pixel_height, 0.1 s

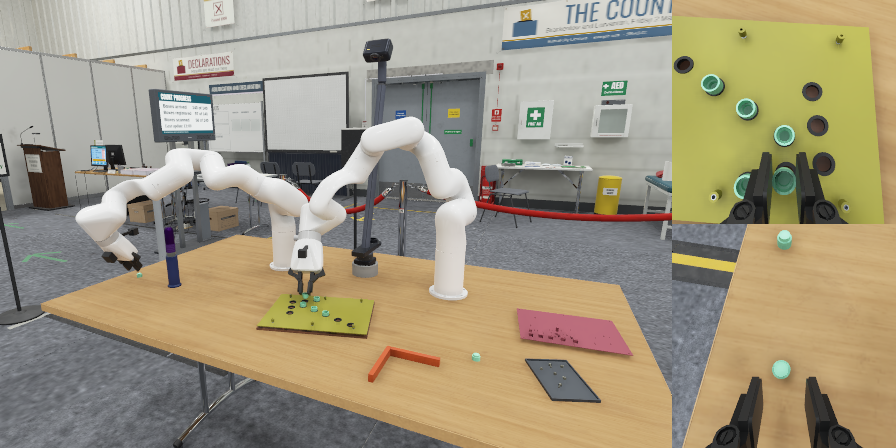R -773 485 1440, 18 82 54, 96 -1 -29, 34. L -103 486 1199, -7 82 -57, -99 0 11, 19. Camera 547, 0 23 97, 100 1 0

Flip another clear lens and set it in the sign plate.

R131264060500500501500 L304286061500500500491
